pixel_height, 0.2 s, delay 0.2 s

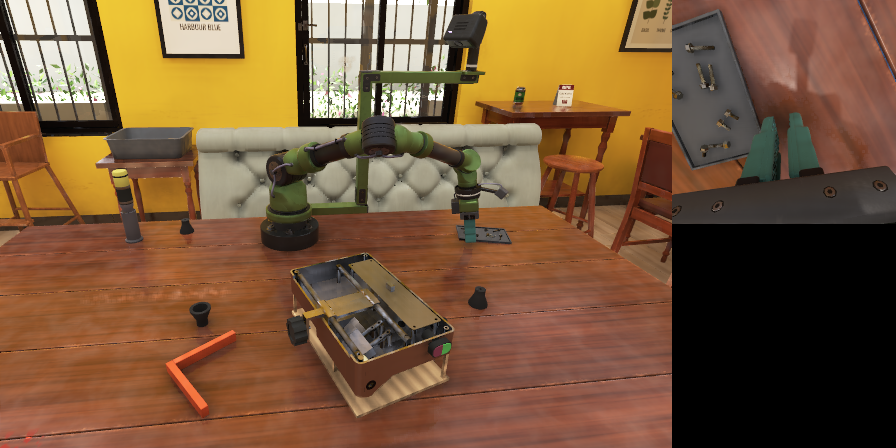R 391 508 1033, 18 98 -5, -26 0 -97, 14. Camera 535, 0 42 91, 100 -1 0

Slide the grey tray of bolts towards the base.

R468230032504489520499
